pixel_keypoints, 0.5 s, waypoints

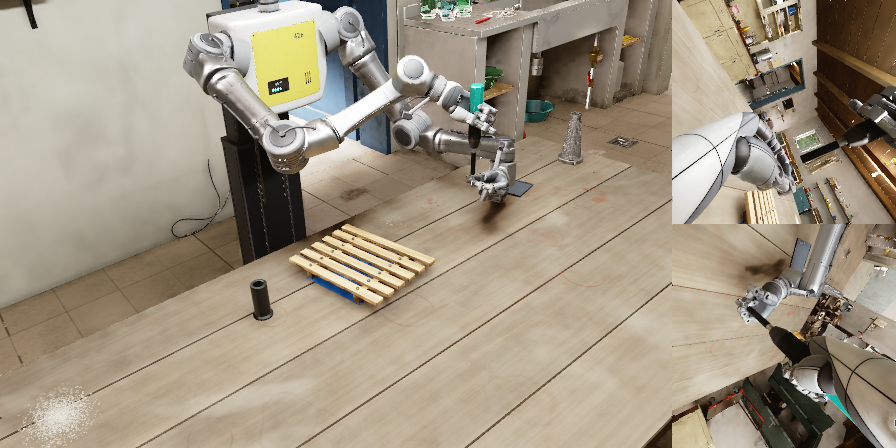R 367 -225 1397, 65 54 -54, 61 5 79, 0, tips 25 83 120, 25 77 90, 6 49 77, -12 46 76. L 349 -104 1531, -88 3 -47, -43 -46 78, 0, tips 19 -44 122, 20 -57 123, 7 -49 68, -11 -47 60. Base. Camera 876, -7 -86 -50

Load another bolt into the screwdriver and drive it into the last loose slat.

R614327499653358503656360503t503513489i500497497m500500496r500501497 L668438500631435502637441498t501489494i500504499r500500500 B500500500
